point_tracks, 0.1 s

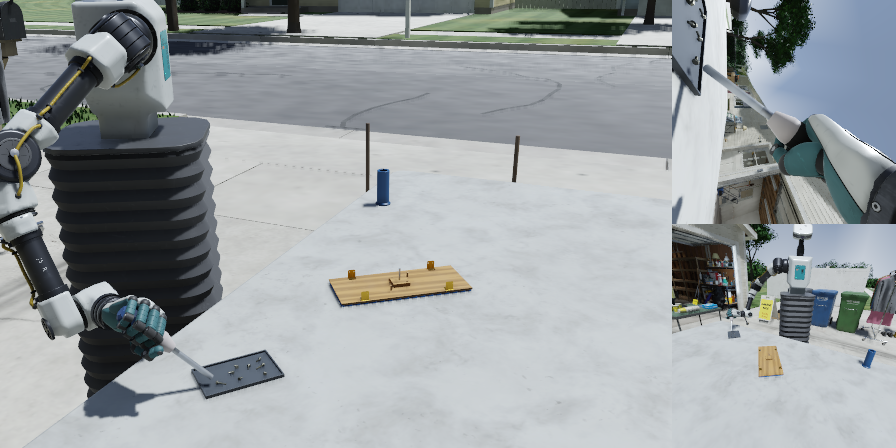R -312 212 1073, 19 55 -81, 82 -54 -17, 0, tips 36 63 103, 19 36 70, 5 34 70, -9 31 65, -22 30 63. Base. Camera 692, -1 -94 -35
0: (144.4, 305.8, 1.171)
1: (136.6, 357.4, 1.075)
2: (146.2, 351.1, 1.072)
3: (0.036, 0.063, 0.103)
4: (0.019, 0.036, 0.070)
5: (0.005, 0.034, 0.070)
6: (-0.009, 0.031, 0.065)
7: (-0.022, 0.030, 0.063)
base: (0.000, 0.000, 0.000)

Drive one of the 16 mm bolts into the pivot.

0: (146.3, 303.5, 1.169)
1: (145.1, 350.1, 1.069)
2: (155.5, 343.4, 1.069)
3: (0.035, 0.065, 0.102)
4: (0.020, 0.046, 0.056)
5: (0.005, 0.045, 0.061)
6: (-0.010, 0.044, 0.054)
7: (-0.022, 0.038, 0.047)
